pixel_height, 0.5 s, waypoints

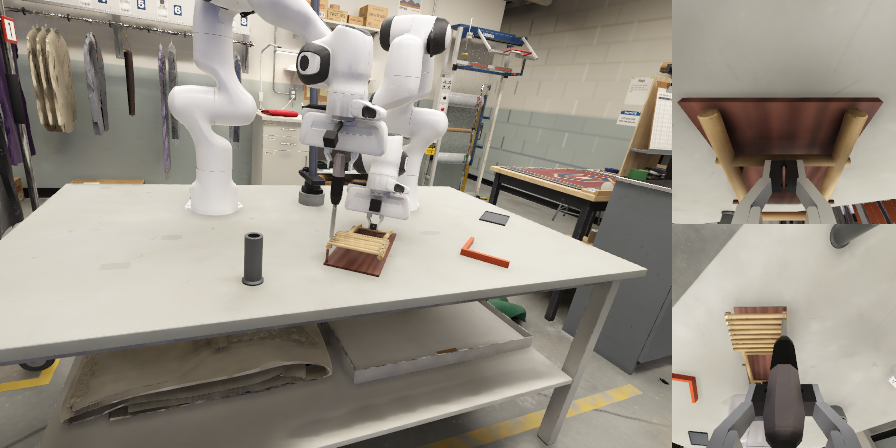R 24 152 843, -1 100 1, -96 -1 29, 27. L 155 369 1058, -7 97 -23, 96 0 -29, 2. Camera 406, 3 33 94, 100 -10 0

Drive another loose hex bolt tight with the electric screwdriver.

R339166247501500498473 L373226030502501500504
